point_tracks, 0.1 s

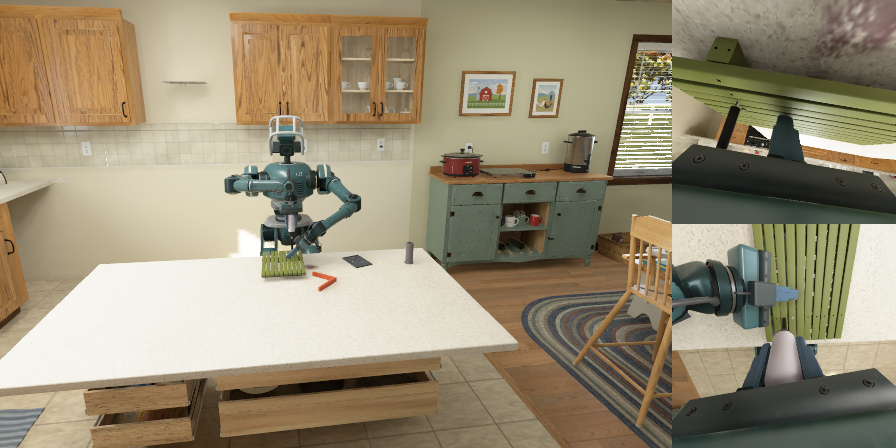R -227 10 2130, 0 96 28, -95 9 -31, 33. L -237 161 2111, -74 64 19, 1 29 -96, 0. Base. Camera 1568, 0 -96 -29
0: (289.8, 202.0, 2.097)
1: (295.6, 224.5, 2.139)
2: (285.4, 225.4, 2.122)
10: (305.4, 239.7, 2.089)
11: (287.8, 255.5, 2.102)
12: (288.2, 254.1, 2.121)
base: (0.000, 0.000, 0.000)

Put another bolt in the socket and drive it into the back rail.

0: (290.4, 202.1, 2.096)
1: (293.1, 224.8, 2.133)
2: (289.0, 225.2, 2.126)
10: (305.3, 239.6, 2.089)
11: (287.8, 255.5, 2.102)
12: (288.2, 254.0, 2.121)
